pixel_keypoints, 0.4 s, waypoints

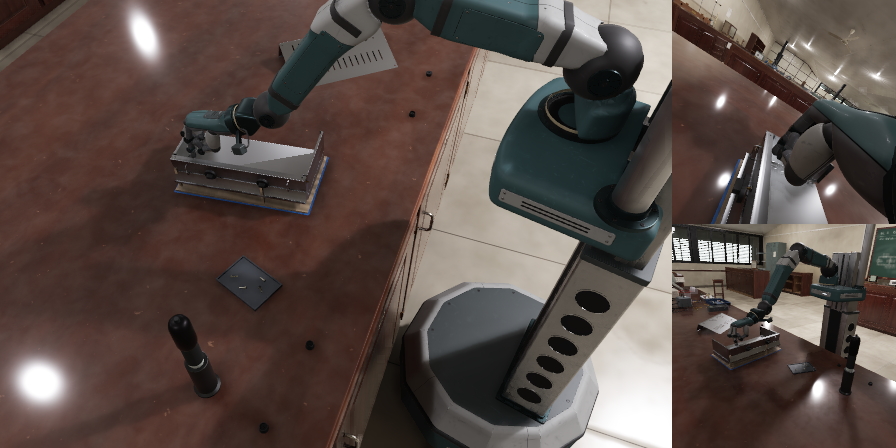R -319 -159 1217, -45 59 67, -83 -55 -7, 0, tips 21 44 80, 19 41 121, 6 43 74. Base. Camera 944, -1 -63 -78

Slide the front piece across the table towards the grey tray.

R369314475357379477349372477t500500500i499507503m500500500 B500500500
